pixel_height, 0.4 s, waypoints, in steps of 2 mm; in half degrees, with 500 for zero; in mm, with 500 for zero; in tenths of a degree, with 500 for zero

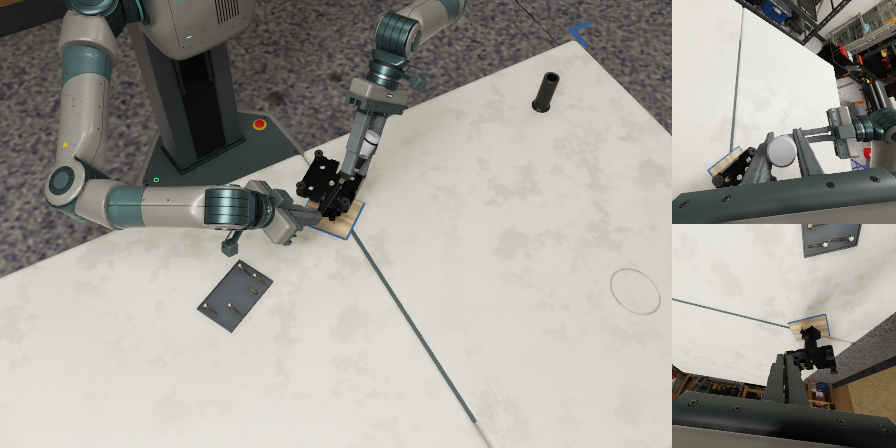R -31 1178 748, 54 74 40, -59 0 81, 4. L 51 1077 798, -29 72 -63, -63 -64 -45, 33. Base. Camera 2128, 1 85 53, 100 -1 0

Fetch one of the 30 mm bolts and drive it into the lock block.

R312215476500500499496 L355167523521468516485 B500500500
